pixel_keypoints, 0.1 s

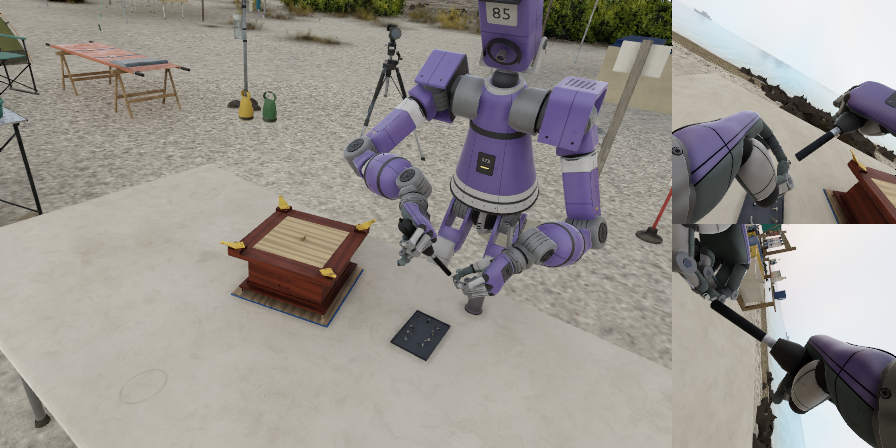R 143 84 944, -56 80 -21, 51 13 -85, 0, tips 12 50 118, 20 32 117, 6 41 73, -10 38 71. L 269 133 1018, -90 25 36, 23 -44 87, 0, tips 18 -40 106, 19 -52 108, 6 -44 68, -10 -42 61. Base. Camera 763, 7 -87 -49

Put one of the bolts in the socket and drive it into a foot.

R594490500562555500568558500t517520488i502490493m500501497r500501495 L667566500613578501613585501t500498499i500501499m500500500r500500501 B500500500
